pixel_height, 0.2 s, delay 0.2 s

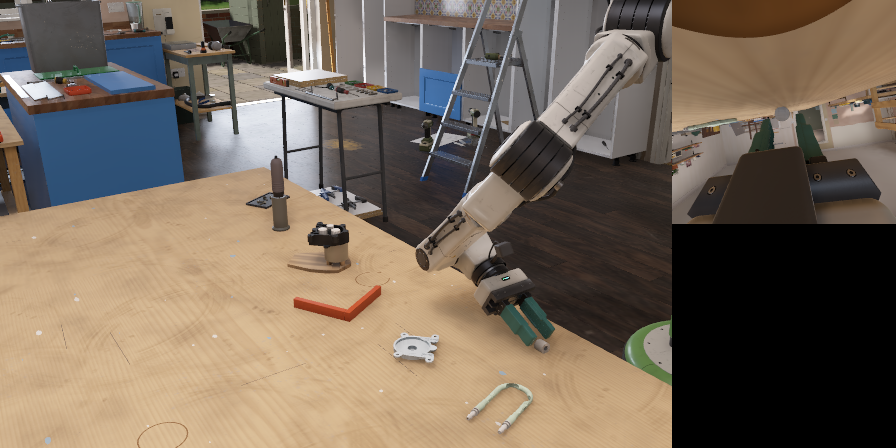R 330 615 1036, 45 47 -76, 86 0 51, 33. Base. Camera 645, -1 36 93, 100 4 0

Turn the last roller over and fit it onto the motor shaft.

R536337019 B500500500
